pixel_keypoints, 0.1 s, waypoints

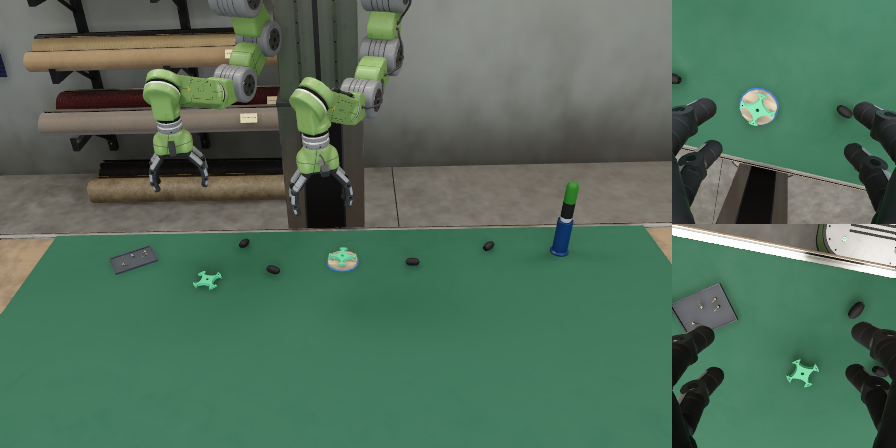R -397 -111 1532, 1 79 61, 98 -12 14, 102, tips 18 -60 147, 18 59 147, -18 59 147, -18 -59 147. L -34 -50 1394, 7 84 54, -97 17 -14, 102, tips 18 59 147, 18 -58 147, -18 -58 147, -18 59 147. Base. Camera 963, -3 -83 -55

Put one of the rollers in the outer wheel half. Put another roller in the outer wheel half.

R356408492342472489381458502t500508500i500485500m500485500r500515500 L509407522495485514532463528t500492500i500515500m500515500r500485500 B500500500
